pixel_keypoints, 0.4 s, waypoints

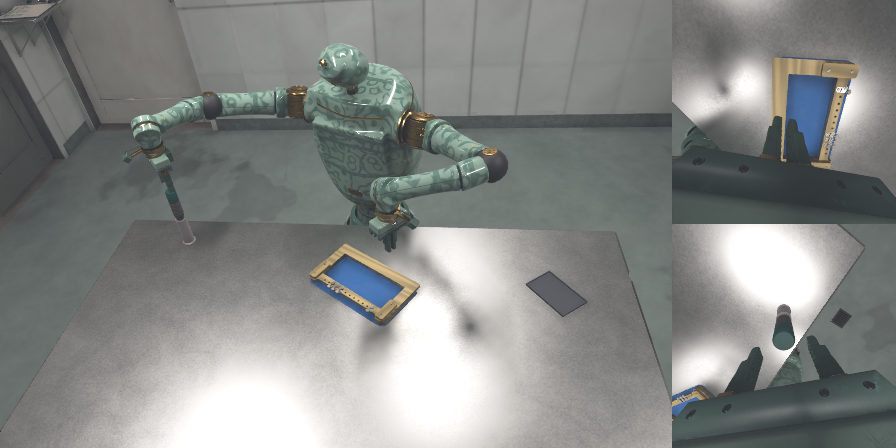R -559 -134 1774, 11 74 66, -56 -51 66, 62. L 161 66 1591, 11 74 66, -79 47 -40, 8. Base. Camera 1282, -11 -74 -66

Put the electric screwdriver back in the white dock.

R320391498336445498327428498 L551486500548536499557527501
